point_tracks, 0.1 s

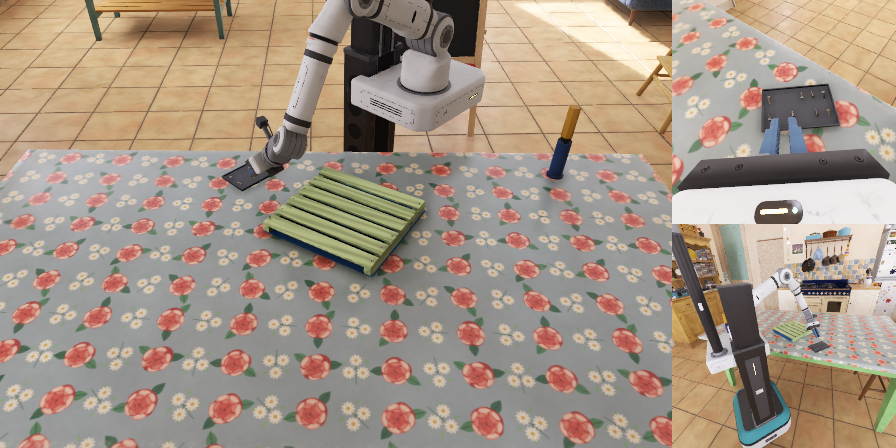R -223 -153 1514, -50 19 84, 71 -47 53, 12. Base. Camera 1672, 0 -77 -64
0: (271.9, 154.6, 1.413)
1: (249.7, 170.0, 1.506)
2: (258.8, 165.2, 1.523)
base: (0.000, 0.000, 0.000)

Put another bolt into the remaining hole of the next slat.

0: (274.8, 155.5, 1.442)
1: (249.6, 168.5, 1.530)
2: (258.4, 164.0, 1.548)
base: (0.000, 0.000, 0.001)
